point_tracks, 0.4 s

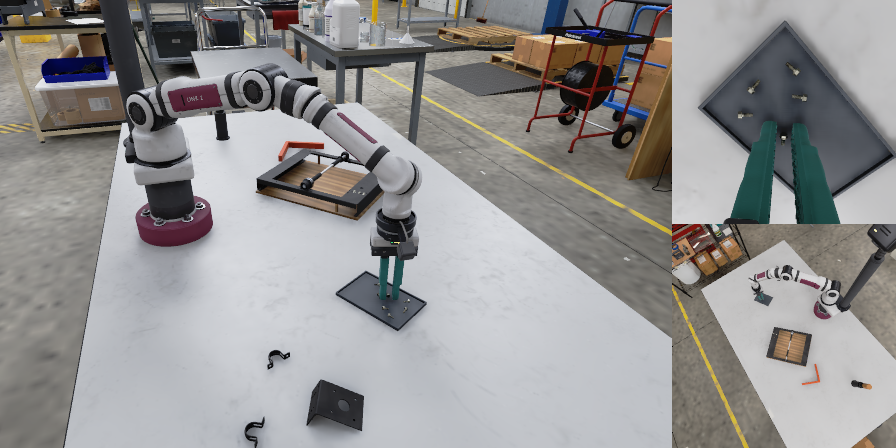R 102 131 860, -1 86 52, -100 0 -2, 12. Camera 575, 1 -86 -52
0: (393.0, 239.0, 0.798)
1: (396.5, 291.4, 0.861)
2: (379.8, 291.5, 0.860)

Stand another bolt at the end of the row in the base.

0: (392.7, 241.1, 0.801)
1: (398.9, 293.3, 0.863)
2: (377.0, 293.3, 0.862)
